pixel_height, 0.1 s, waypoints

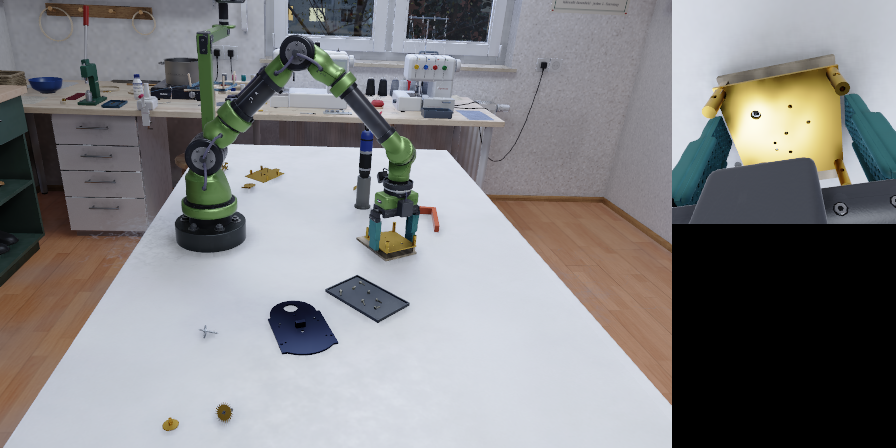R 160 542 1140, 0 100 0, -87 0 -49, 94. Camera 571, 2 41 91, 100 -4 0

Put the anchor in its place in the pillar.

R392233044
